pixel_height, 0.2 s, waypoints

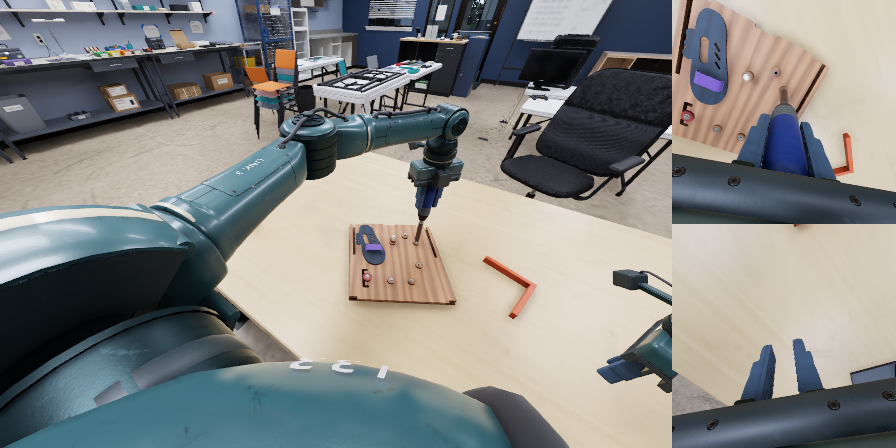R 449 415 104, 0 100 0, 90 0 43, 21. L 242 367 476, 7 100 -1, 98 -6 17, 32. Base. Head 35 43. Camera 545, 0 68 73, 100 0 0

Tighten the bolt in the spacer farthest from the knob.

R615368130 L425204174499500501468 B500500500 E499500
